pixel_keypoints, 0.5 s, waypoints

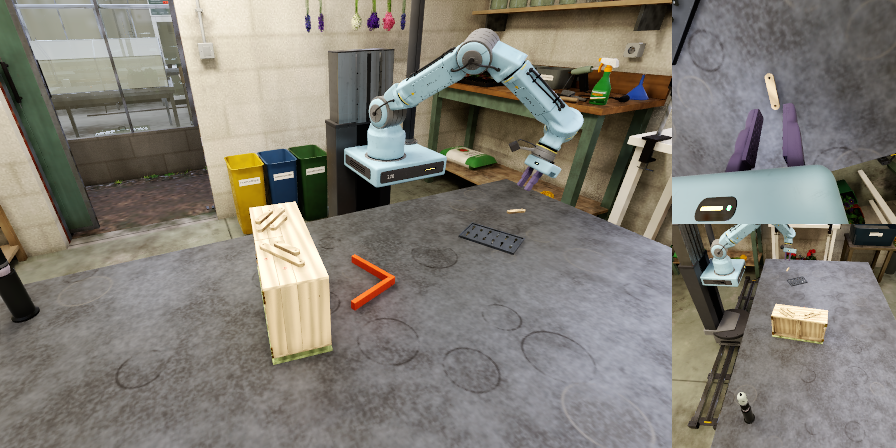R 582 -127 1113, -41 83 38, -16 -47 87, 25. Base. Camera 521, -2 -88 -48

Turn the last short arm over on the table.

R720432537690471521683464513
